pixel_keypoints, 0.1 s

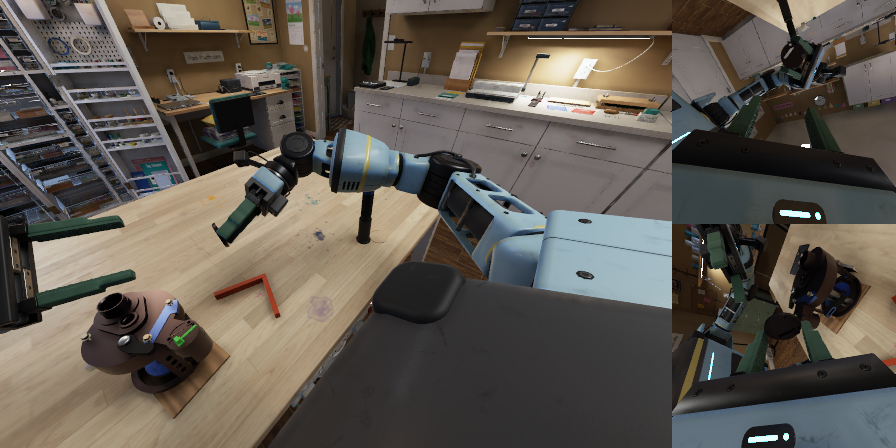R -190 17 395, -54 77 -35, -33 20 92, 47. L -273 32 277, 81 -23 54, -39 -90 19, 62. Base. Head -50 40. Camera 525, 0 -76 -65

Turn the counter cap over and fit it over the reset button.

R426452429365510379370525377 L124593499273493498285585499 B500500500 E501500
